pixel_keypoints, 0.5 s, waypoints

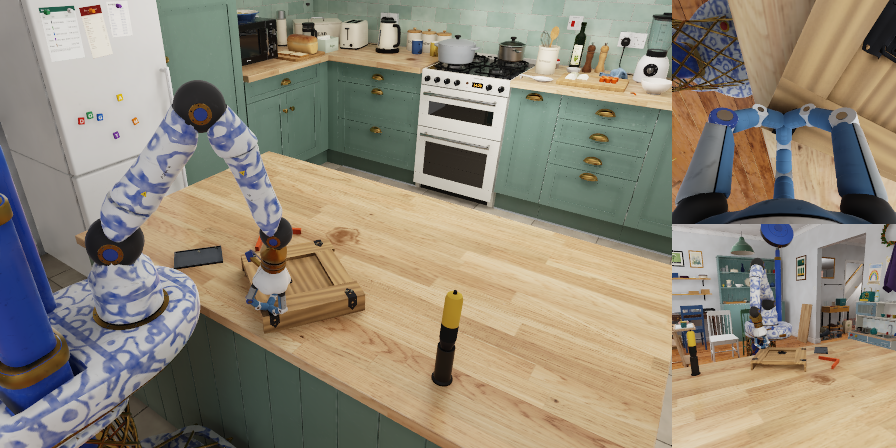R -171 216 1270, -14 78 61, 96 -5 29, 0, tips 0 -8 132, 7 3 132, -6 4 133. Base. Camera 868, 0 -87 -49

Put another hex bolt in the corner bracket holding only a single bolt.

R436574501427626500438624501t500496500i503502500m498501500
